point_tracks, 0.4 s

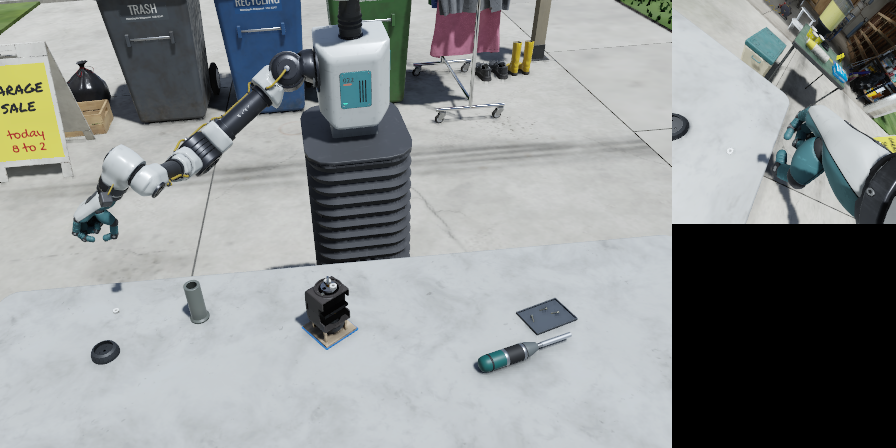R -566 43 1389, 6 81 58, -100 8 0, 9, tips 18 30 106, 18 64 108, 6 44 74, -10 40 66, -22 39 60. Base. Camera 1750, -6 -81 -58
0: (84.1, 198.9, 1.319)
1: (105.8, 240.2, 1.389)
2: (93.9, 241.1, 1.389)
3: (0.018, 0.030, 0.106)
4: (0.018, 0.064, 0.108)
5: (0.006, 0.044, 0.074)
6: (-0.010, 0.040, 0.066)
7: (-0.022, 0.039, 0.060)
base: (0.000, 0.000, 0.000)

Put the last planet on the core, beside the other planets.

0: (84.7, 198.7, 1.318)
1: (106.3, 240.0, 1.388)
2: (94.3, 240.9, 1.388)
4: (0.017, 0.064, 0.108)
base: (-0.002, -0.009, -0.005)
